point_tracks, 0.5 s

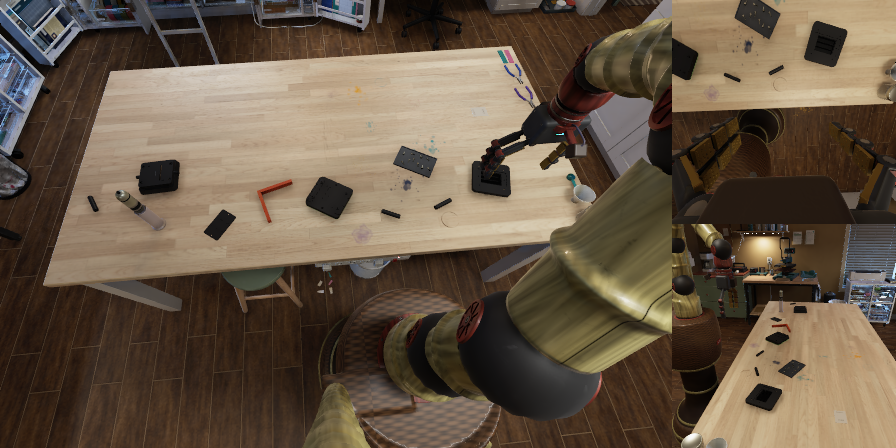R 424 -130 718, 0 43 90, 100 -9 4, 132. Base. Camera 964, 0 -42 -91
0: (544.0, 133.4, 0.610)
1: (481.4, 170.9, 0.715)
2: (543.3, 165.9, 0.721)
base: (0.000, 0.000, 0.000)

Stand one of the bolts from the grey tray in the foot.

0: (530.5, 111.4, 0.614)
1: (483.4, 158.4, 0.712)
2: (519.8, 140.3, 0.733)
